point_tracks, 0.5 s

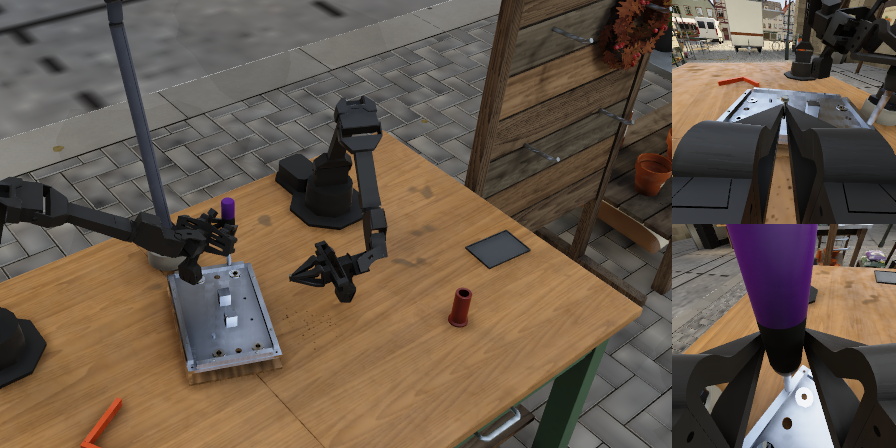R -250 6 1977, 45 -18 87, 85 37 -37, 31. L -93 122 1908, -93 27 -26, -37 -59 71, 2. Camera 2194, 7 -78 -63
0: (197.0, 235.5, 1.872)
1: (219.0, 221.5, 1.986)
2: (236.6, 229.5, 1.967)
10: (343.0, 262.2, 1.939)
11: (292.1, 274.3, 1.916)
12: (295.3, 280.5, 1.901)

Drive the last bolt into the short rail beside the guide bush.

0: (197.0, 235.6, 1.872)
1: (220.7, 222.4, 1.984)
2: (234.8, 228.8, 1.969)
10: (342.5, 262.5, 1.938)
11: (291.6, 274.8, 1.914)
12: (294.6, 280.5, 1.900)
